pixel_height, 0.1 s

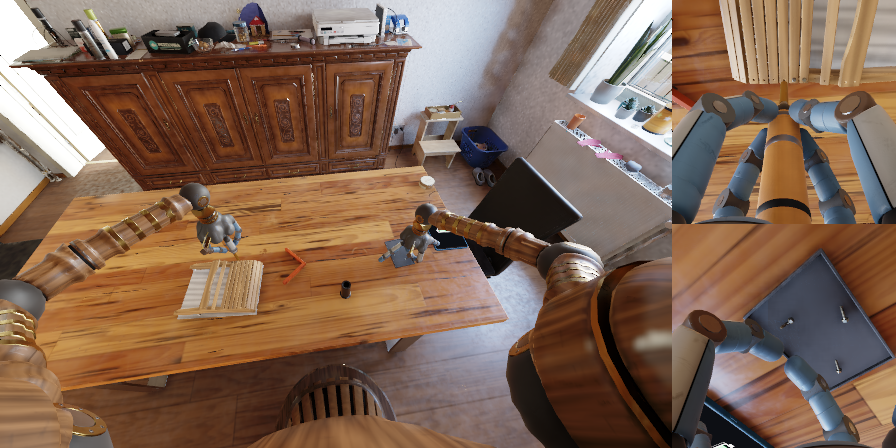R 343 957 570, 2 100 0, -30 0 95, 9, tips 0 -14 163, 146 0 158, 0 14 163, -145 0 159. L -422 793 504, 0 100 1, -67 1 -74, 23, tips 0 20 178, 21 0 178, 0 -22 178, -22 0 178. Base. Camera 991, 0 79 61, 100 0 0

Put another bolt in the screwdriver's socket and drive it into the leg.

R408252034500500500501t500500500i500500500m500500500r498500499 L228246195500500500486t498479487i472499483m501531480r531500480 B500500500
